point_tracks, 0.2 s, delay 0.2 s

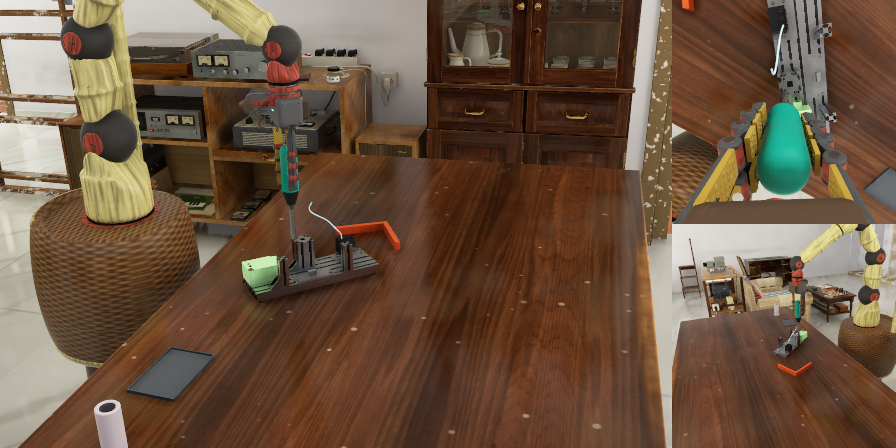R -99 -99 1720, 4 92 39, 32 36 -88, 36. Base. Camera 809, -4 -92 -39
0: (285.2, 121.7, 1.673)
1: (285.2, 172.4, 1.744)
2: (292.2, 180.4, 1.695)
base: (0.000, 0.000, 0.000)

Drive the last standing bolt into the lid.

0: (283.3, 109.3, 1.661)
1: (284.0, 161.5, 1.728)
2: (289.6, 167.9, 1.688)
